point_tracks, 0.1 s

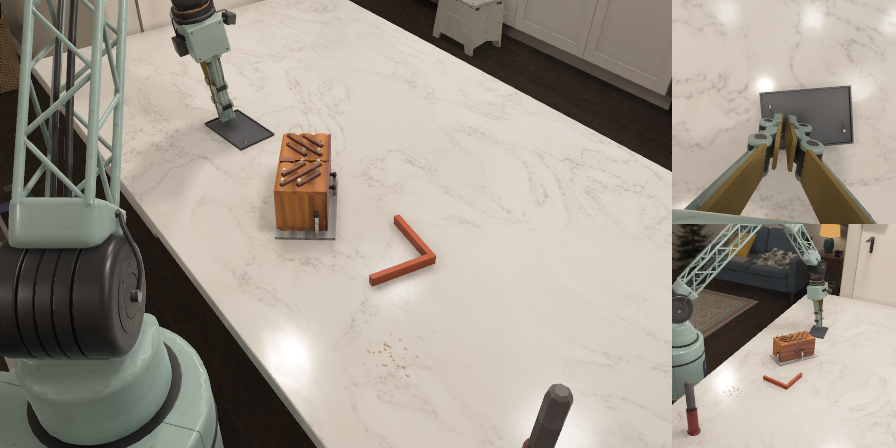R -261 -267 1516, 14 71 69, 49 55 -67, 6. Base. Camera 822, 0 -76 -65
0: (209.6, 63.9, 1.434)
1: (221.7, 106.6, 1.525)
2: (225.9, 111.4, 1.508)
base: (0.000, 0.000, 0.000)

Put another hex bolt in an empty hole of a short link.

0: (211.4, 59.6, 1.419)
1: (226.5, 104.6, 1.504)
2: (229.4, 108.7, 1.486)
